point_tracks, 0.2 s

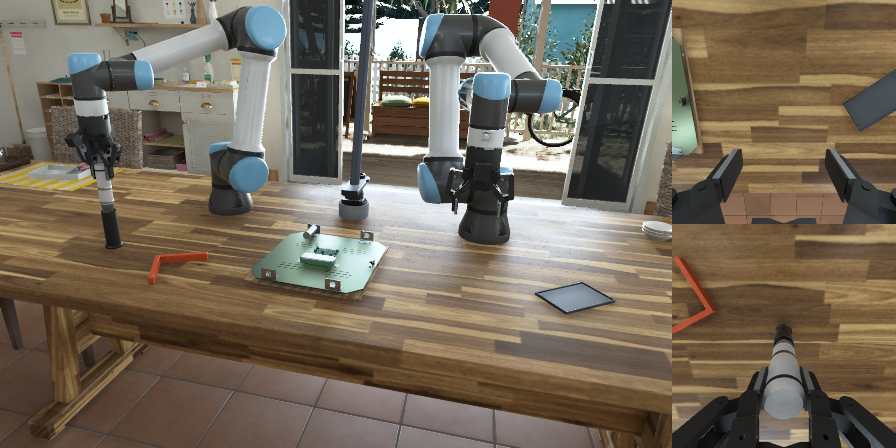R -627 -143 1329, -2 93 37, -97 -11 24, 35. L 319 -31 1121, -1 93 36, 97 10 -24, 85. Camera 1338, 1 -93 -37
0: (93.7, 124.6, 1.285)
1: (109.8, 170.4, 1.322)
2: (92.3, 168.7, 1.335)
10: (482.1, 157.4, 1.078)
11: (500.2, 211.7, 1.108)
12: (452.2, 207.2, 1.134)

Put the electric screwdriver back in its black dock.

0: (93.8, 125.2, 1.285)
1: (107.9, 170.7, 1.325)
2: (94.3, 169.3, 1.335)
10: (482.1, 157.3, 1.078)
11: (500.3, 211.6, 1.108)
12: (452.2, 207.1, 1.134)
